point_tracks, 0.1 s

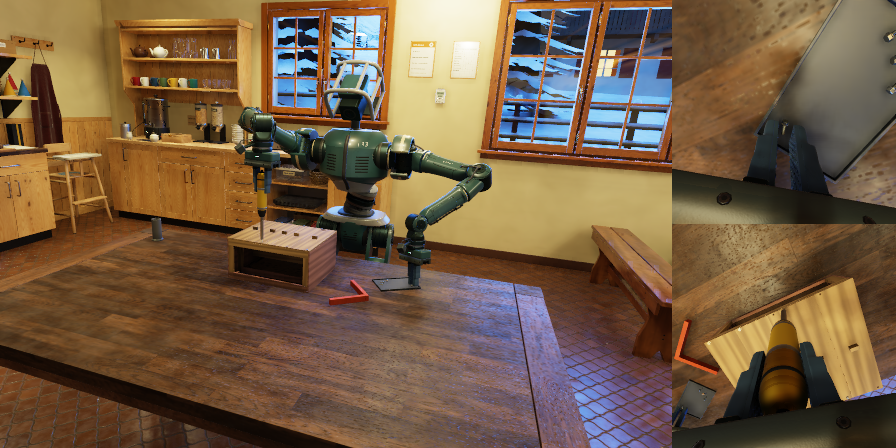R -240 -115 1398, -5 96 27, -86 -17 48, 31. L 273 203 1516, -2 99 15, -55 -14 82, 12. Base. Camera 1369, 5 -96 -27
0: (261.2, 150.5, 1.366)
1: (267.3, 188.8, 1.386)
2: (255.2, 186.7, 1.410)
10: (414.1, 247.2, 1.498)
11: (409.3, 279.5, 1.529)
12: (415.7, 281.7, 1.503)
base: (0.000, 0.000, 0.000)

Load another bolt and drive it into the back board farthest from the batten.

0: (261.5, 150.9, 1.367)
1: (263.9, 188.5, 1.394)
2: (259.1, 187.6, 1.403)
10: (413.7, 248.2, 1.499)
11: (408.9, 280.4, 1.530)
12: (415.3, 282.7, 1.503)
